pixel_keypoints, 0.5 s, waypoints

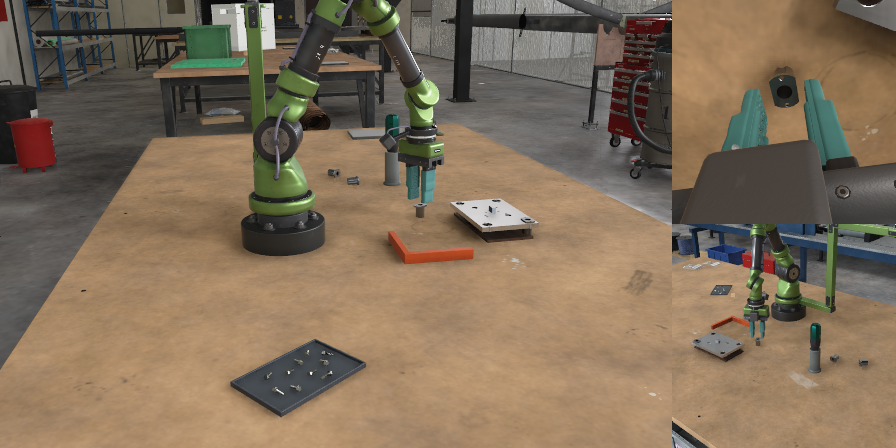R 188 -65 1410, 3 95 31, 63 23 -74, 31. Camera 1199, -2 -95 -32

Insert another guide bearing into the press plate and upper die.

R584386503574461503591469503
